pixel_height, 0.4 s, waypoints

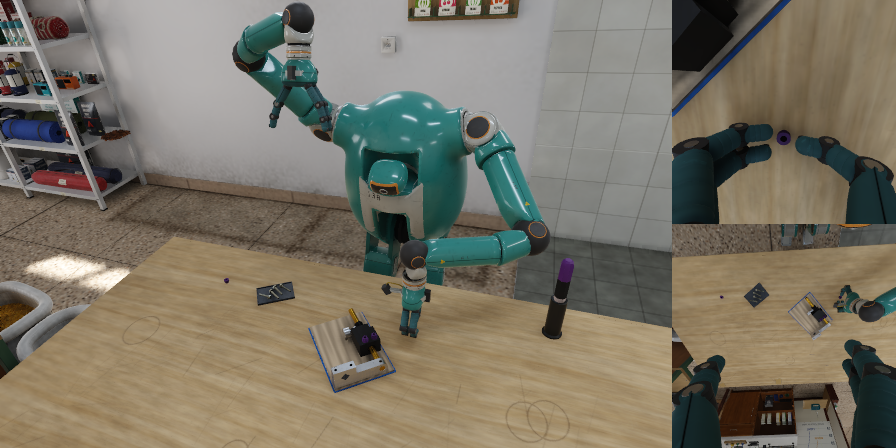R -121 364 1059, -10 96 -24, 92 0 -38, 126, tips 0 -75 146, 12 74 147, -12 74 147. L 131 885 871, -1 100 -3, 38 4 92, 22, tips 0 20 130, 12 -19 131, -12 -20 131. Base. Camera 906, -5 53 85, 100 9 0

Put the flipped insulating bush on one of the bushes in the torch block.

R299123542 L414333000500501500500t500500500i500500500m500500500 B500500500
